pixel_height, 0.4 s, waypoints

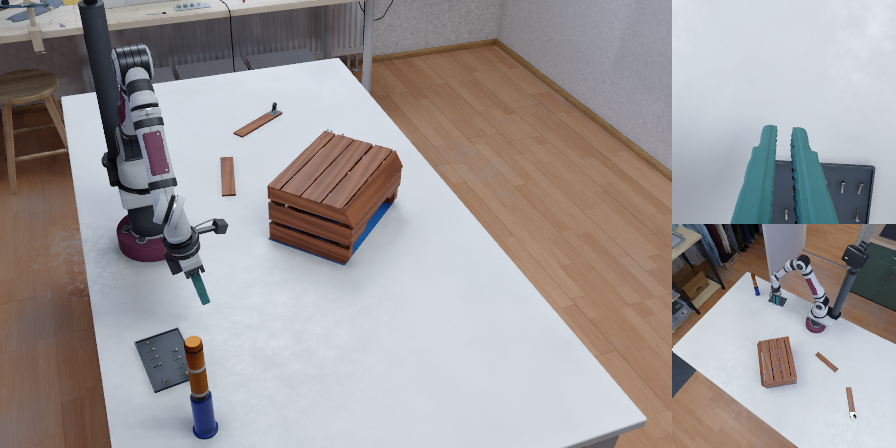R -258 1041 1107, 15 98 10, 43 3 -90, 11. Camera 1144, 1 61 79, 100 -2 0

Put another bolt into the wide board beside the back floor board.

R179331052486505525500
